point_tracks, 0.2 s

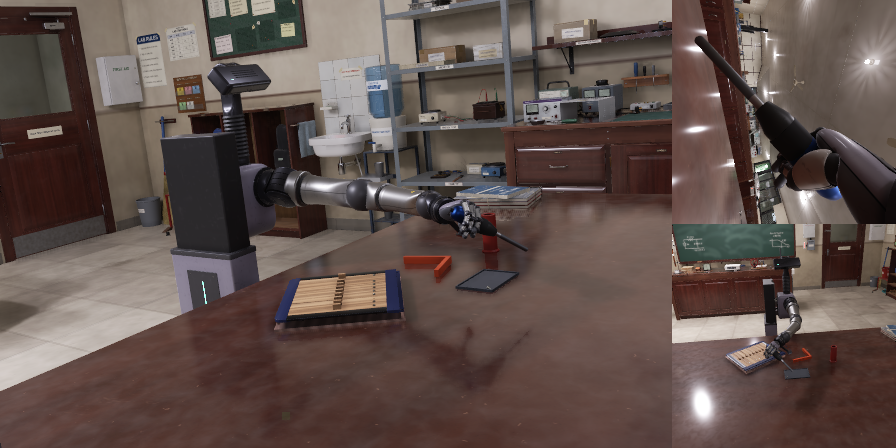R 289 23 1533, 1 70 -72, 53 -61 -59, 0, tips 12 50 97, 17 40 99, 4 30 99, -9 38 95. Base. Camera 526, -11 -97 -20
0: (462.4, 196.2, 1.619)
1: (467.0, 236.6, 1.539)
2: (473.0, 231.0, 1.527)
3: (0.012, 0.050, 0.097)
4: (0.017, 0.040, 0.099)
5: (0.004, 0.030, 0.099)
6: (-0.009, 0.038, 0.095)
base: (0.000, 0.000, 0.000)

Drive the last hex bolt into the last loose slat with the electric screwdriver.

0: (460.1, 194.0, 1.607)
1: (462.0, 240.7, 1.546)
2: (467.1, 236.0, 1.531)
3: (0.021, 0.061, 0.092)
4: (0.017, 0.037, 0.099)
5: (0.004, 0.028, 0.098)
